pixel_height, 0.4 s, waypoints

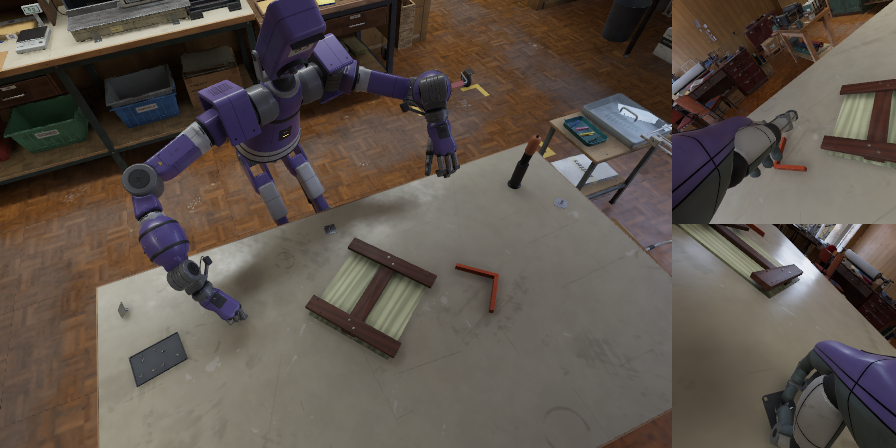R -372 1119 515, 0 100 0, 88 0 -47, 0, tips 18 36 105, 19 58 107, 7 45 63, -10 43 56. L 248 826 838, 0 100 1, -30 -1 96, 0, tips 65 -96 80, 23 -81 105, 5 -84 111, -13 -79 106. Base. Camera 1119, -4 79 61, 100 5 0

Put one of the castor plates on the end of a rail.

R232312028500500500499t500504499i501496499m500500500r500500500 L433166293t500500500i500501499m500500500r499500500 B500500500
